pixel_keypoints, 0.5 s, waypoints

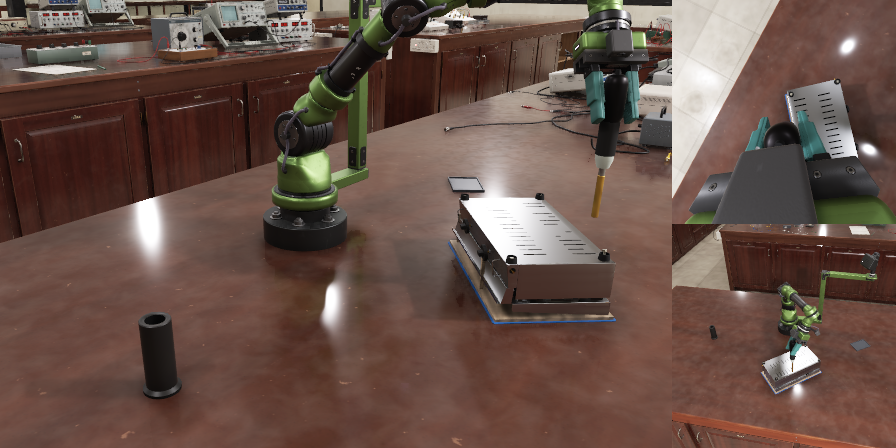R 420 -166 955, 1 99 -17, -100 1 0, 39. Camera 479, 0 -94 -35

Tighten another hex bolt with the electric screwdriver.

R796236416815357410779356418
